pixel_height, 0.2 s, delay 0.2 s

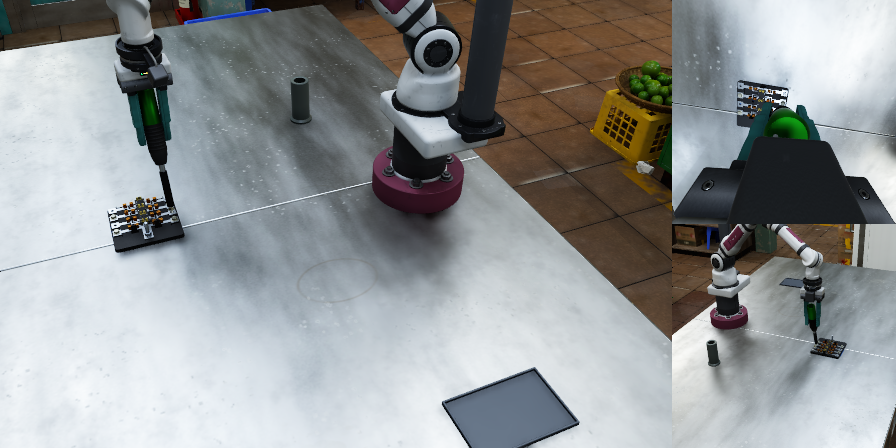R -311 585 956, -4 100 4, 90 2 44, 31. Camera 728, 0 63 77, 100 0 0

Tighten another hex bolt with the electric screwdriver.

R154136140500500500469
